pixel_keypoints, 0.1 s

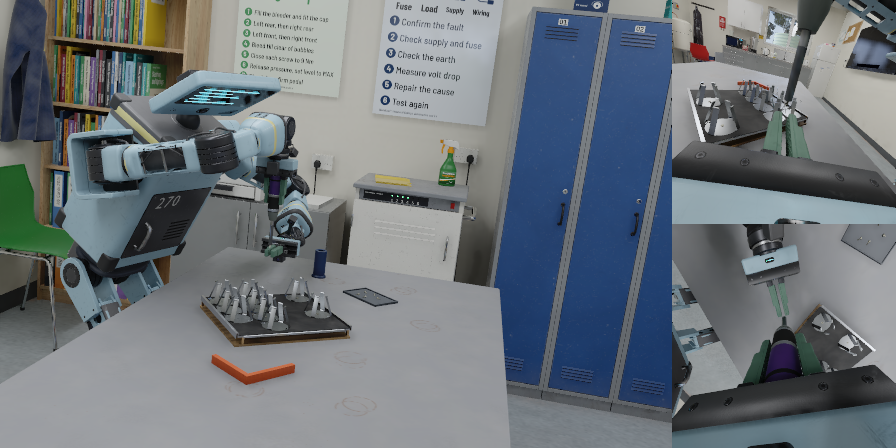R -178 -71 2117, -10 97 20, 97 14 -22, 33. L -193 85 2159, -24 16 -96, -97 -15 21, 7. Base. Camera 649, 11 -97 -20

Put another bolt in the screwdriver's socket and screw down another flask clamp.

R440403492434464490440465493 L447529504430539504441542503
